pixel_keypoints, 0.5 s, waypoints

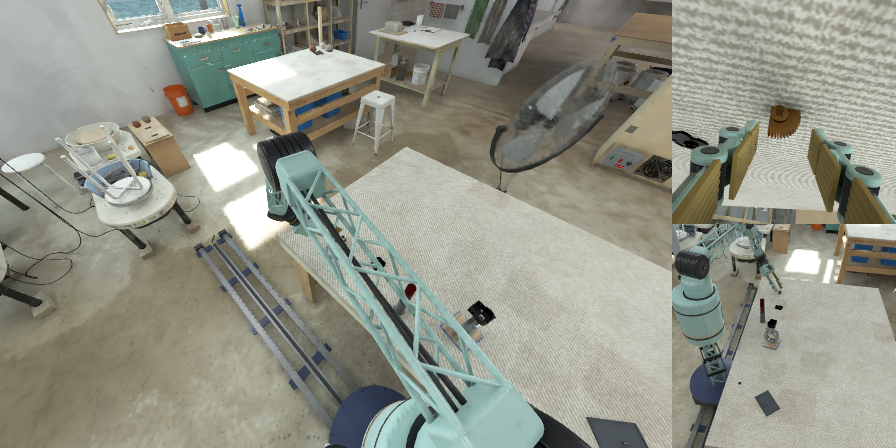R 10 52 1205, 76 34 55, -12 -76 64, 55. Base. Head 12 50. Camera 1014, 0 -64 -77

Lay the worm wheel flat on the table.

R485506516504524520502511511 B500500500
